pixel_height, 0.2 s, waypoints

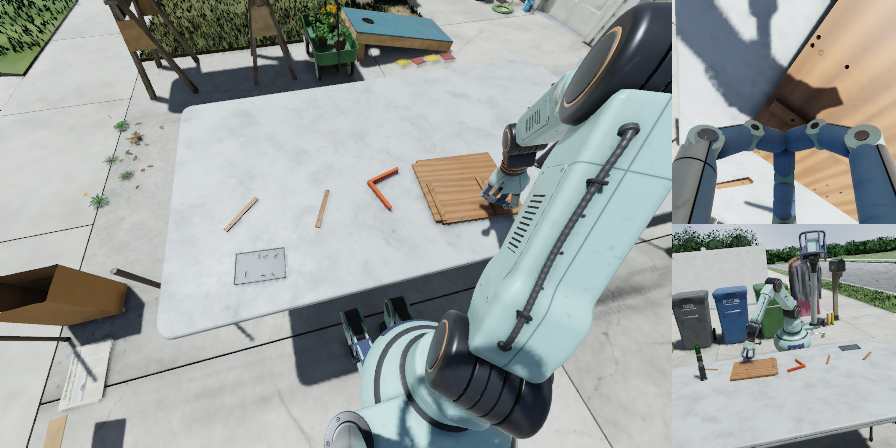R 530 604 402, 34 93 -10, -20 18 96, 0, tips 0 -7 132, 7 4 133, -7 4 132. Base. Head -14 62. Camera 650, 0 88 47, 100 0 0

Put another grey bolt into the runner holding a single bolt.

R499202043500500500500t500502499i495498496m503498498 E499499
